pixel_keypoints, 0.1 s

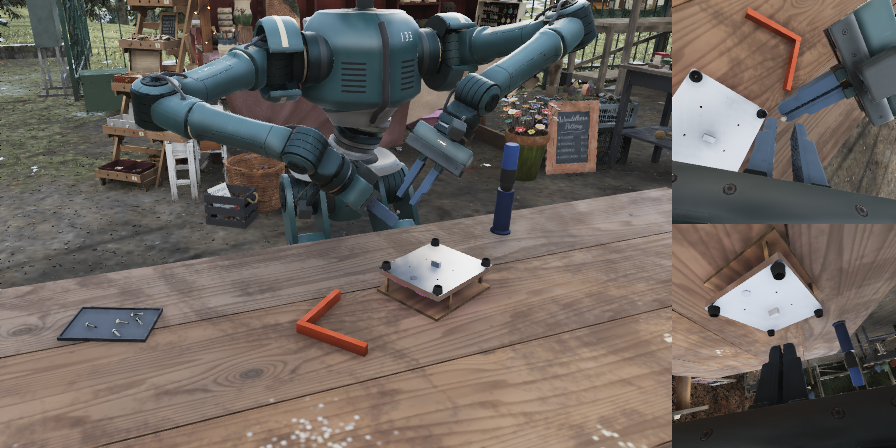R 95 -12 999, 69 51 51, -35 -39 85, 2. L 131 -52 997, -54 82 15, -78 -57 26, 16. Base. Camera 557, 0 -91 -41

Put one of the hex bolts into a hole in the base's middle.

R506435500553491502550486498 L609374500 B500500500
